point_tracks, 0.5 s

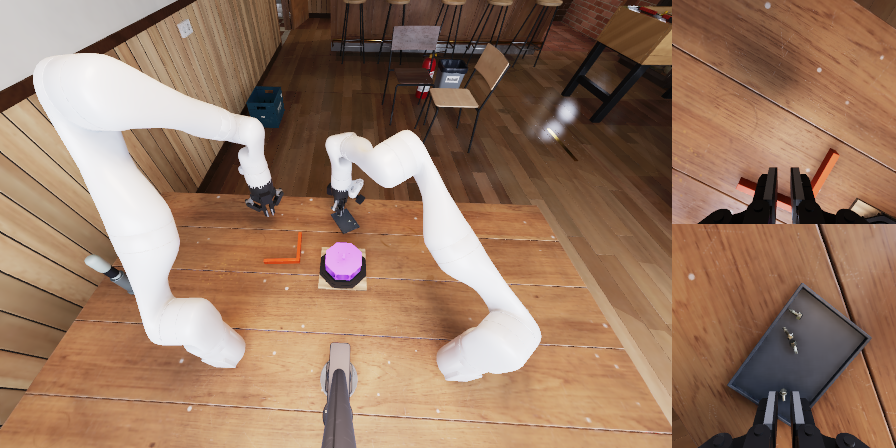R 18 -59 1028, 0 62 79, -44 71 -56, 10. L -238 -50 875, 0 62 79, 89 -36 28, 11. Camera 819, 0 -62 -79
0: (340.0, 187.6, 0.933)
1: (341.0, 206.2, 1.036)
2: (337.9, 211.2, 1.019)
10: (259.7, 183.9, 0.781)
11: (271.9, 207.5, 0.880)
12: (263.6, 210.5, 0.871)

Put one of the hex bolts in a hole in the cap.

0: (341.5, 191.1, 0.945)
1: (342.1, 209.1, 1.048)
2: (339.5, 214.2, 1.031)
10: (259.7, 183.9, 0.781)
11: (272.0, 207.5, 0.880)
12: (263.6, 210.5, 0.871)
